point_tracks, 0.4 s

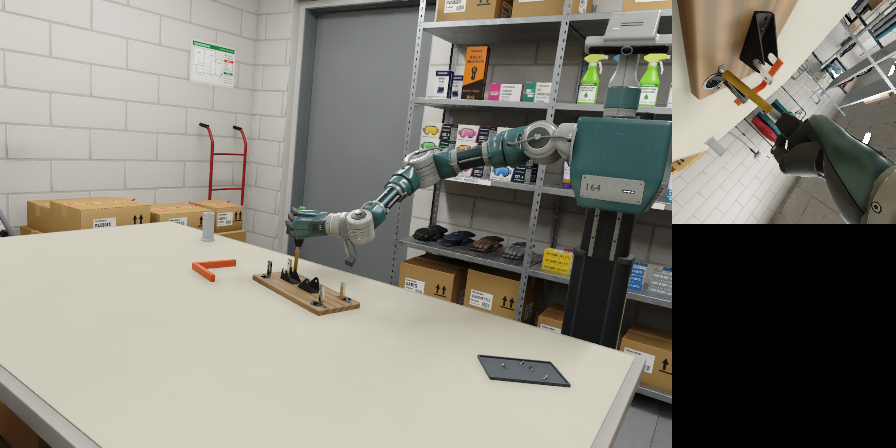R -127 -5 1452, -53 -24 81, -85 20 -49, 0, tips 35 64 102, 20 38 67, 6 37 68, -10 33 63, -22 31 60. Base. Camera 420, 9 -98 -18
0: (310.9, 232.2, 1.354)
1: (293.3, 220.6, 1.457)
2: (286.9, 222.0, 1.447)
3: (0.035, 0.064, 0.102)
4: (0.020, 0.038, 0.067)
5: (0.006, 0.037, 0.068)
6: (-0.010, 0.033, 0.063)
7: (-0.022, 0.031, 0.060)
base: (0.000, 0.000, 0.000)

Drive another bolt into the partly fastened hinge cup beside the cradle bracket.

0: (310.5, 230.3, 1.359)
1: (292.9, 220.5, 1.463)
2: (286.5, 221.8, 1.452)
3: (0.034, 0.065, 0.102)
4: (0.020, 0.046, 0.057)
5: (0.006, 0.044, 0.060)
6: (-0.011, 0.041, 0.054)
7: (-0.022, 0.041, 0.049)
